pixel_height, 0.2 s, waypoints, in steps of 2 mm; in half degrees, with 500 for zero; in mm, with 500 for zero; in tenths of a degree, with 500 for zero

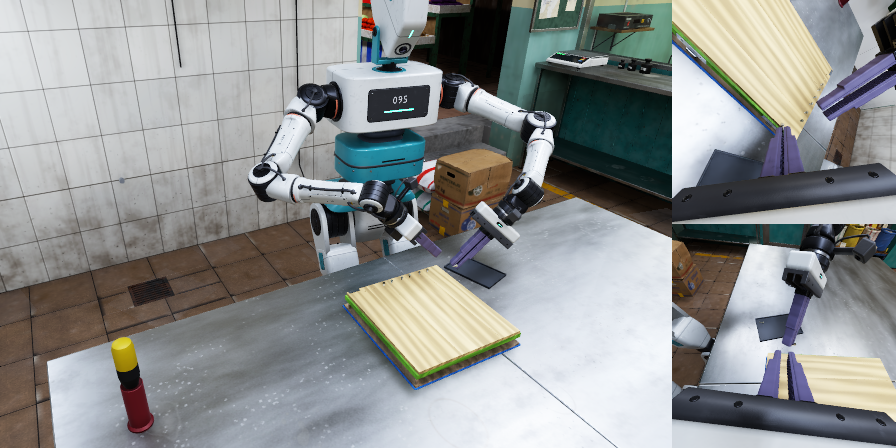R 266 668 1112, 65 71 27, 38 0 -93, 12. L 337 720 1131, -64 76 -11, -77 -61 20, 2. Base. Camera 1555, 1 47 88, 100 -2 0

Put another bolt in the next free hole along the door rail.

R432248443500500500500 L451261419476519500502 B500500500
